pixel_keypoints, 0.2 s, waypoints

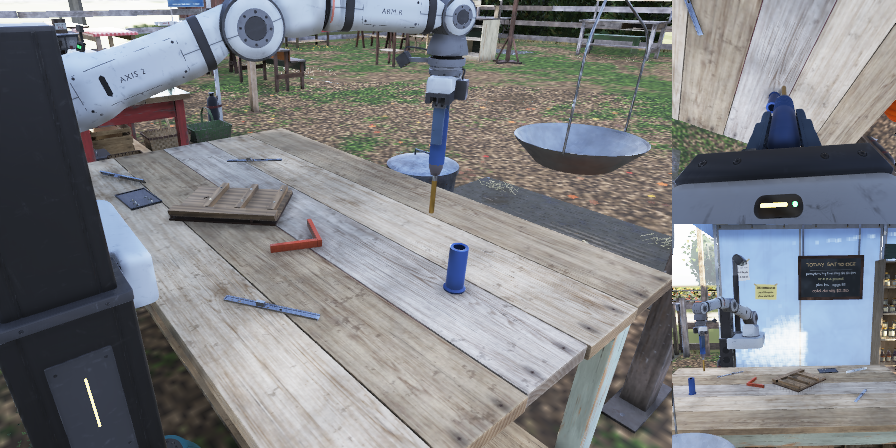R 210 -180 956, -1 90 43, 39 -39 83, 32. Base. Camera 578, 0 -90 -44

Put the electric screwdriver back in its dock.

R609276495602369510605366482 B500500500
